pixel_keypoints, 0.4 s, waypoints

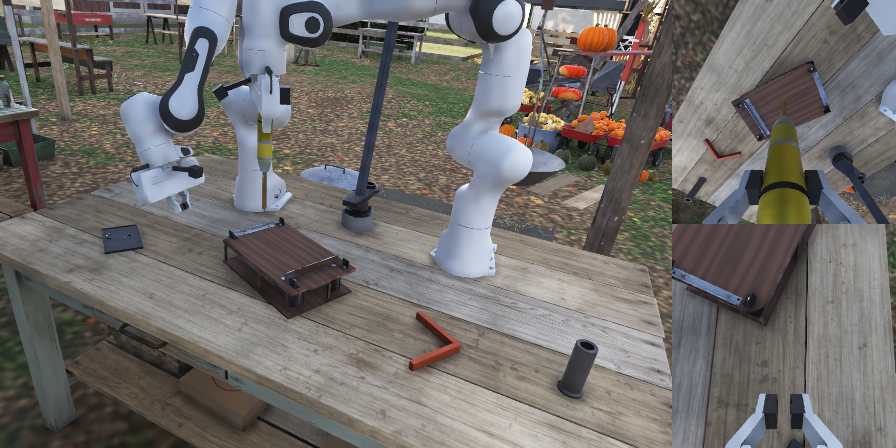R -392 -46 1170, 36 91 20, -42 35 -84, 10. L -156 -221 1013, -6 90 43, -25 -43 87, 34. Camera 648, 8 -90 -43

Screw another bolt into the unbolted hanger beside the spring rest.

R288413526300475545292480545 L396279569397357551398360581
